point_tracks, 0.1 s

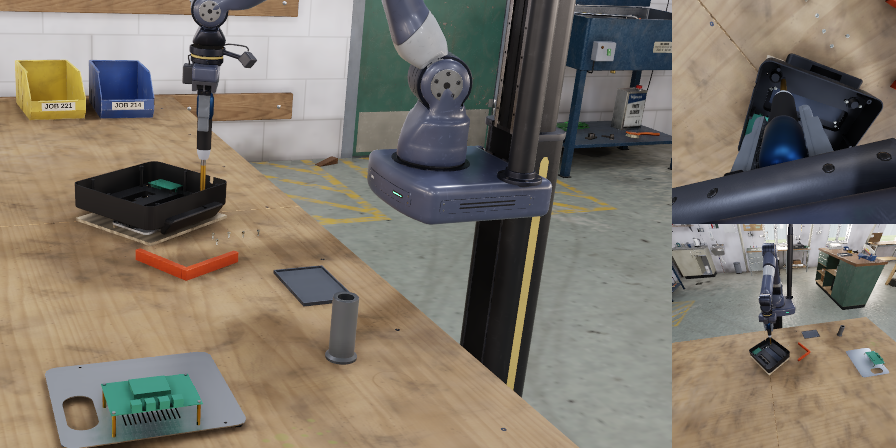R -263 -202 1883, -9 94 33, 6 34 -94, 35. Base. Camera 664, 8 -94 -33
0: (205.9, 61.4, 1.843)
1: (204.0, 118.2, 1.909)
2: (202.1, 124.7, 1.858)
base: (0.000, 0.000, 0.000)

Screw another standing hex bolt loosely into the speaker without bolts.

0: (206.0, 63.2, 1.844)
1: (203.5, 121.9, 1.893)
2: (202.8, 124.3, 1.874)
